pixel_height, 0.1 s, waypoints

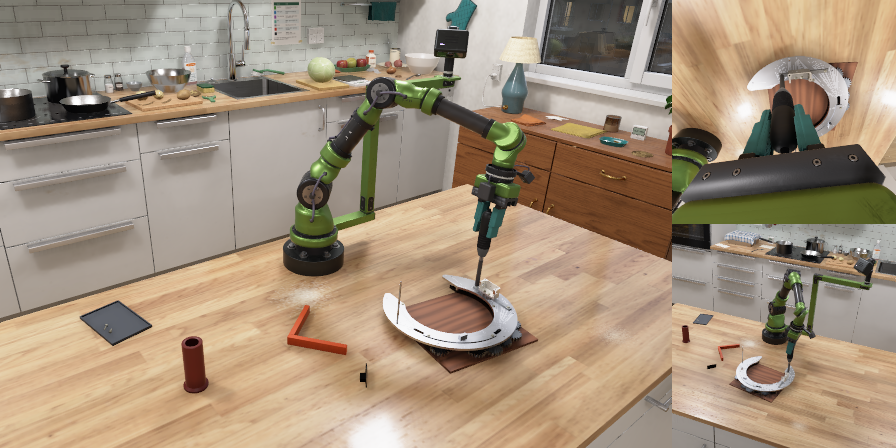R 370 549 1177, -13 99 -9, 60 1 -80, 30. Camera 747, 1 42 91, 100 -3 0

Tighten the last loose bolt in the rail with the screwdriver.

R484230193500499499470
